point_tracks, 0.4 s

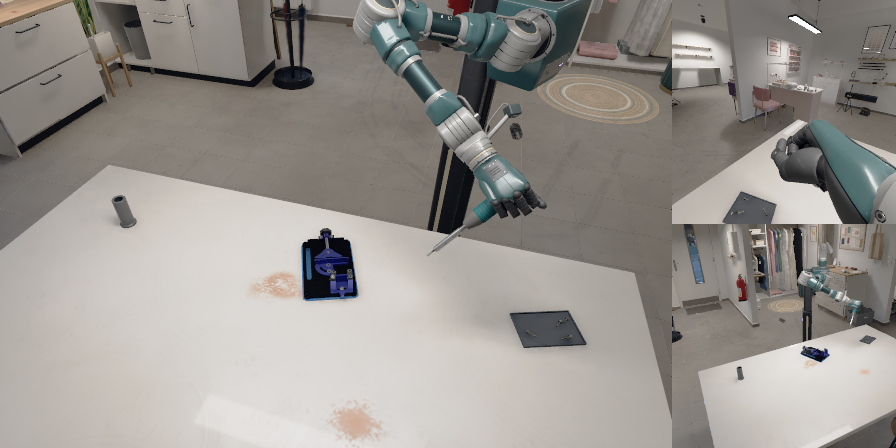R 391 -21 864, 62 70 35, 3 43 -90, 0, tips 35 66 101, 20 39 67, 5 35 69, -8 29 67, -21 29 67. Base. Camera 886, 0 -75 -66
0: (502.3, 167.8, 0.821)
1: (529.6, 210.5, 0.873)
2: (534.1, 214.6, 0.855)
3: (0.035, 0.066, 0.101)
4: (0.020, 0.039, 0.067)
5: (0.005, 0.035, 0.069)
6: (-0.008, 0.029, 0.067)
7: (-0.021, 0.029, 0.067)
base: (0.000, 0.000, 0.000)

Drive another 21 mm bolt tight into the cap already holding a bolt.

0: (442.7, 162.4, 0.825)
1: (483.1, 198.5, 0.868)
2: (485.4, 203.1, 0.851)
3: (0.034, 0.067, 0.101)
4: (0.020, 0.045, 0.057)
5: (0.005, 0.043, 0.056)
6: (-0.010, 0.043, 0.052)
7: (-0.021, 0.039, 0.045)
